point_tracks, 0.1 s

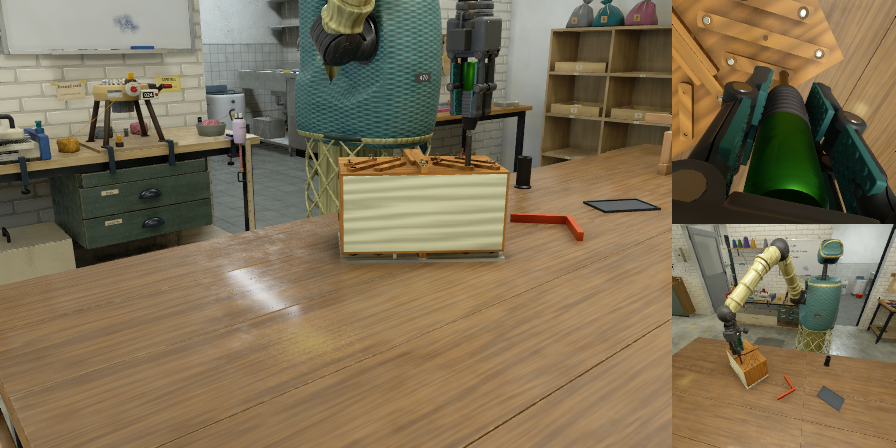R 240 -212 1050, 3 95 31, 69 21 -70, 29. Base. Camera 387, -1 -96 -29
0: (472.7, 33.2, 1.013)
1: (458.3, 103.0, 1.067)
2: (481.6, 104.8, 1.033)
base: (0.000, 0.000, 0.000)

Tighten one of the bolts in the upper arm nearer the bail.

0: (472.8, 36.0, 1.014)
1: (464.9, 106.1, 1.059)
2: (474.9, 106.9, 1.045)
